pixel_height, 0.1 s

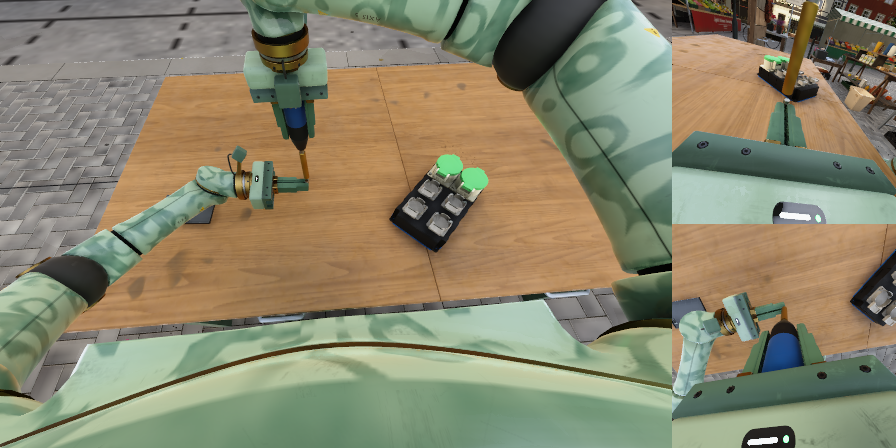R -69 288 341, 0 100 2, 100 0 9, 36. L -79 447 337, 99 11 9, 9 0 -100, 3. Base. Camera 560, 0 89 45, 100 0 0

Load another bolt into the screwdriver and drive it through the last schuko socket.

R298133266500500500490 L303184113500500500498 B500500500
